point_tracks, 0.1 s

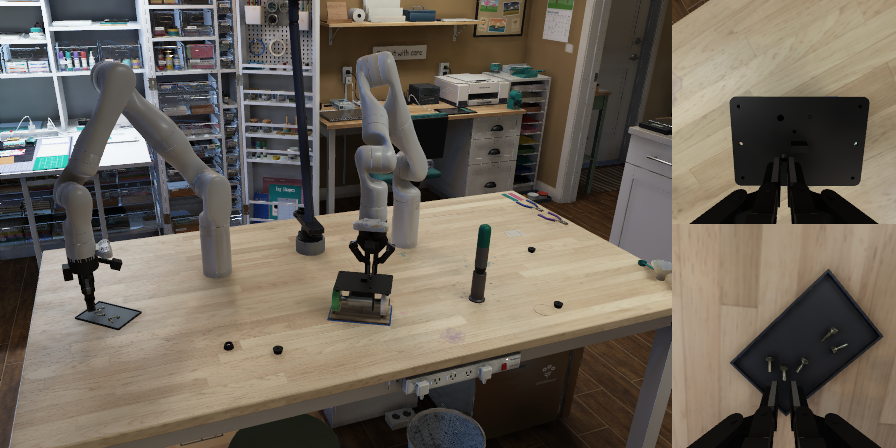R -675 213 1642, -1 92 39, 43 36 -83, 11. L 97 119 1646, -1 92 39, -99 -7 13, 6. Camera 891, 1 -92 -39
0: (82.5, 261.6, 1.595)
1: (88.6, 298.1, 1.655)
2: (89.7, 303.4, 1.629)
10: (371.8, 226.3, 1.599)
11: (365.6, 266.0, 1.648)
12: (375.0, 266.7, 1.644)

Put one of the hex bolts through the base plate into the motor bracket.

0: (83.0, 266.0, 1.600)
1: (89.0, 302.2, 1.659)
2: (90.1, 307.6, 1.633)
10: (371.8, 227.6, 1.601)
11: (366.6, 267.2, 1.649)
12: (373.8, 267.8, 1.646)
